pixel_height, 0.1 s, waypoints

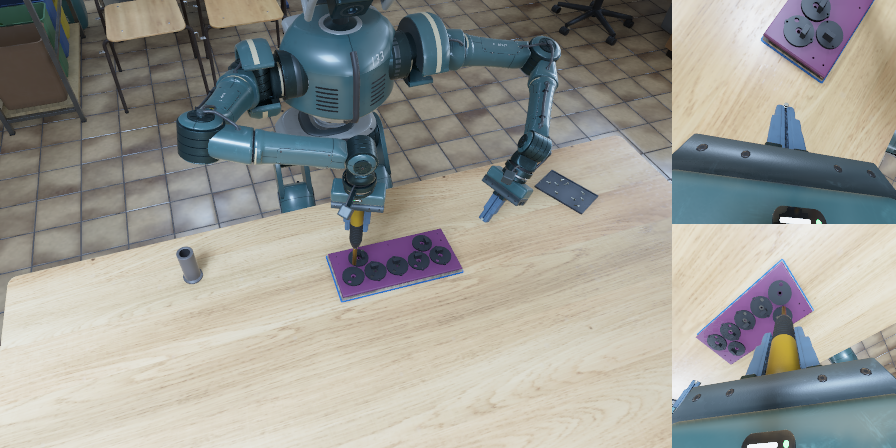R 53 858 715, 0 100 0, -99 0 12, 30. L 392 966 835, -42 85 -32, -61 0 79, 2. Base. Camera 1031, 1 77 64, 100 -1 0

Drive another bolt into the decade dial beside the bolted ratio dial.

R356223177500500499470 L485216064500500500498 B500500500
